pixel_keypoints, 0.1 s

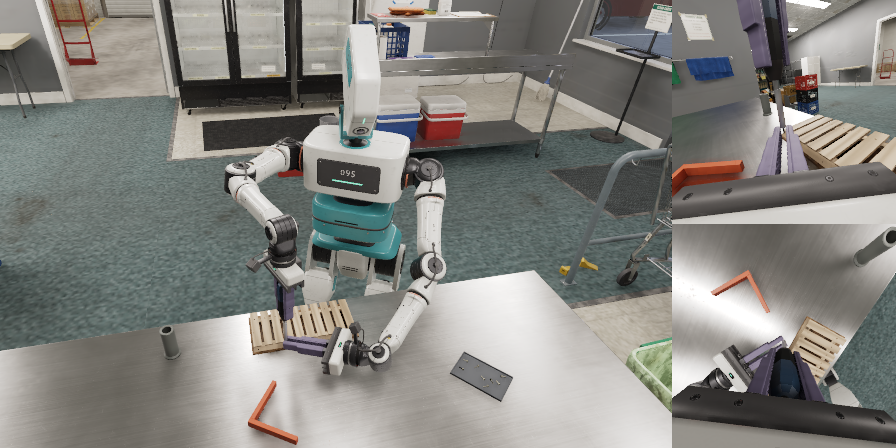R -135 228 1178, -3 84 55, -56 -47 68, 30. L -131 332 1242, -95 -7 29, 28 -52 81, 9. Base. Camera 1035, 3 -83 -55

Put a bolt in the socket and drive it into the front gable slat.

R447574499450629508447622491 L493685500453672497452679503 B500500500
